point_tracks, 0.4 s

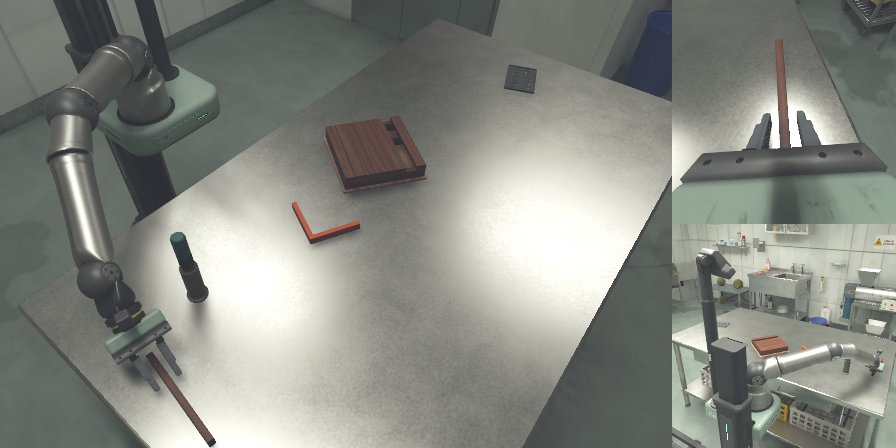R -327 293 954, 49 86 14, -74 50 -45, 36. Base. Camera 933, 0 -66 -75
0: (129.9, 324.0, 0.937)
1: (177.2, 366.8, 0.966)
2: (151.2, 385.3, 0.941)
base: (0.000, 0.000, 0.000)

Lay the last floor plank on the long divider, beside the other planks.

0: (129.7, 323.7, 0.937)
1: (168.8, 372.4, 0.958)
2: (159.4, 379.0, 0.949)
